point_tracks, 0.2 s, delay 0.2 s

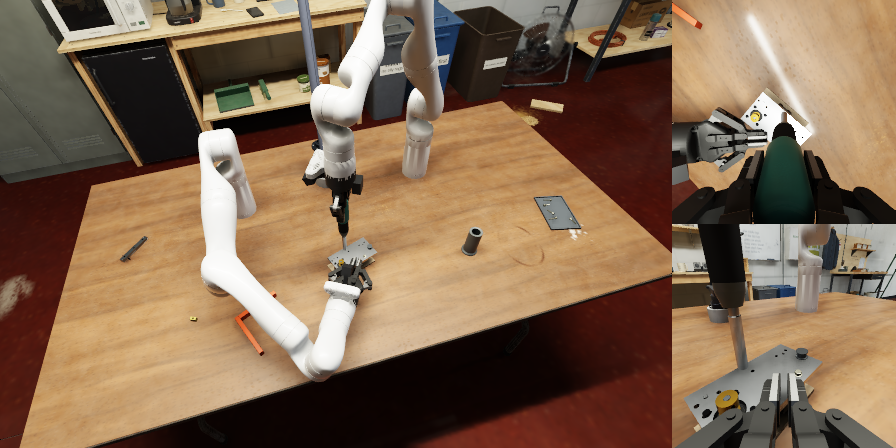R 57 119 1020, 28 -61 74, 96 18 -22, 6. L 17 -38 942, 5 65 76, 25 -74 62, 36. Camera 923, -5 -65 -76
0: (343.6, 296.0, 0.931)
1: (350.2, 263.3, 1.023)
2: (359.1, 265.2, 1.017)
10: (339.4, 175.2, 0.851)
11: (343.9, 201.5, 0.959)
12: (338.7, 216.7, 0.925)

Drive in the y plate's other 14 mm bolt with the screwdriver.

0: (343.7, 296.4, 0.935)
1: (350.0, 263.9, 1.027)
2: (359.4, 265.9, 1.021)
10: (339.6, 177.1, 0.856)
11: (342.3, 207.8, 0.953)
12: (340.5, 213.2, 0.941)
